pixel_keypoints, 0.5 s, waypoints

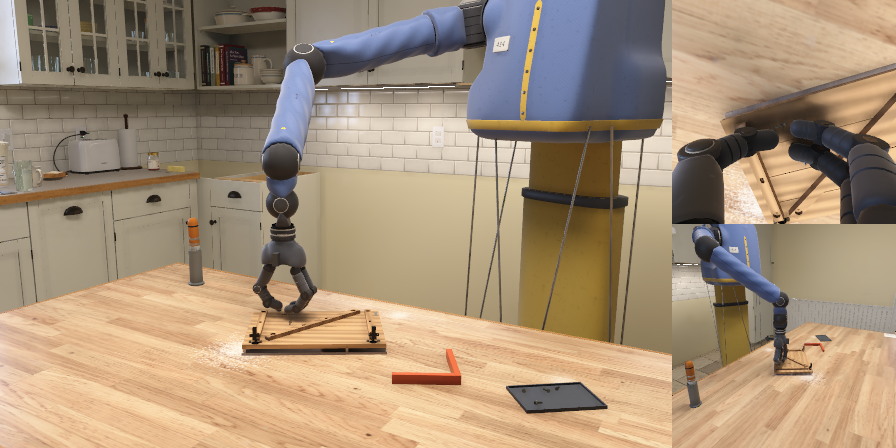R -125 209 1474, 0 98 19, 95 6 -32, 12, tips 0 -18 159, 15 16 160, -15 16 160. Base. Camera 523, 0 -98 -19

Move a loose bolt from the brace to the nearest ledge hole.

R447560503441630503456633502t500500501i500500500m500500500 B500500500
